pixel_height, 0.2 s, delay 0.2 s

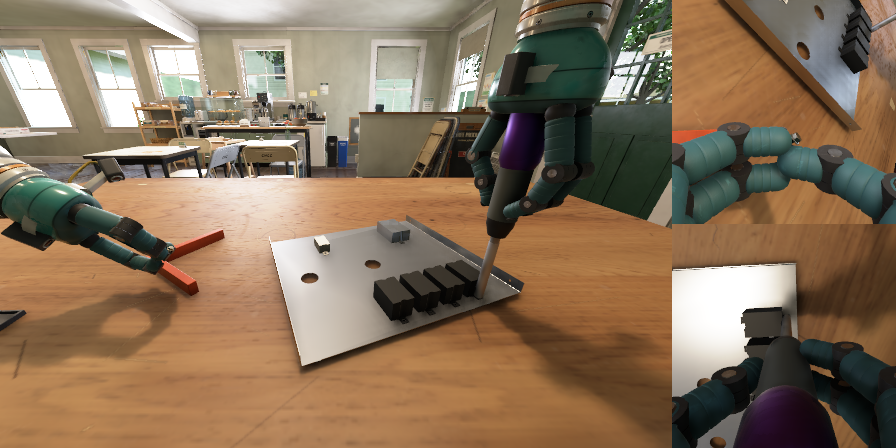R 190 83 257, 1 100 1, 35 1 -94, 20, tips 0 -19 145, 12 18 146, -12 18 146. L -209 162 256, 81 58 8, 51 -64 -58, 0, tips 0 5 128, 12 -4 130, -12 -3 130. Base. Head 0 24. Camera 229, 0 41 91, 100 0 0

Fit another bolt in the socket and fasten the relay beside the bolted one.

R505206136500500500485t500532483i500477490m500474489 L205254068502500483500t500498499i500502499m500501499 B500500500 E500500
